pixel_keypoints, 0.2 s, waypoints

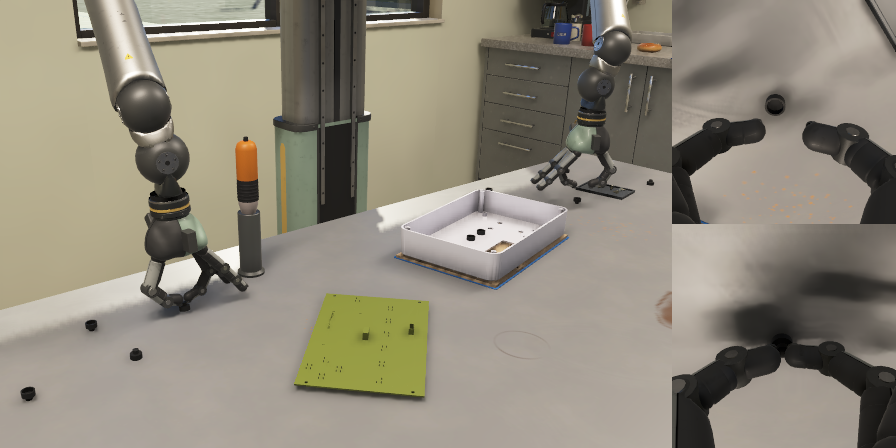R -238 123 1084, 6 94 34, 76 -26 60, 2, tips 0 -12 129, 23 94 137, 0 8 131, -23 94 137. L 560 -83 1574, 0 94 35, 100 0 -1, 24, tips 0 22 129, 23 -102 129, 0 -20 131, -23 -101 131. Base. Camera 514, 1 -94 -35

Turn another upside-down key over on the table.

R331504512343616501354610498t500502498i500498501m500495498r500498501 L750367500t500501500i500500500m500500500r500498498 B500500500
